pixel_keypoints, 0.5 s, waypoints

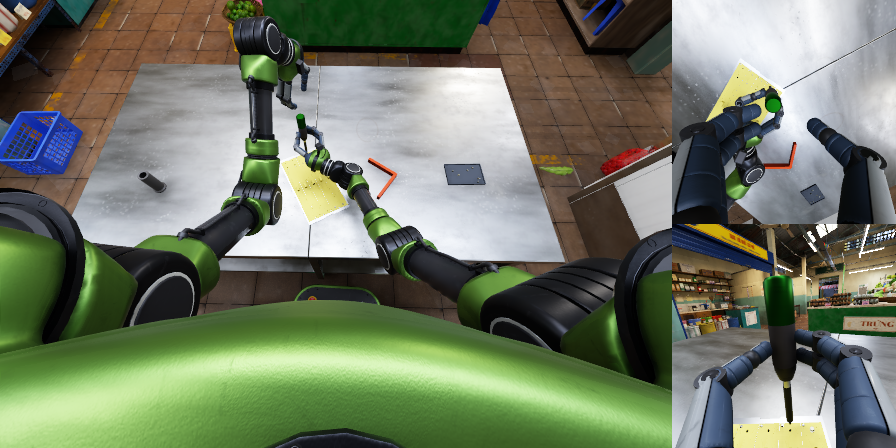R -115 -328 849, -45 -87 19, 89 -43 15, 22, tips 0 -21 144, 12 19 145, -12 19 145. L -118 -394 717, 2 20 98, 54 -83 16, 50, tips 0 34 145, 12 -33 146, -12 -33 146. Base. Camera 1576, 0 -36 -93

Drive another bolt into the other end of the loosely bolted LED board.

R482407506464369507472364505t500517494i500486495m500486494 L452255500468292501453321499t500500500i500500500m500500500 B500500500
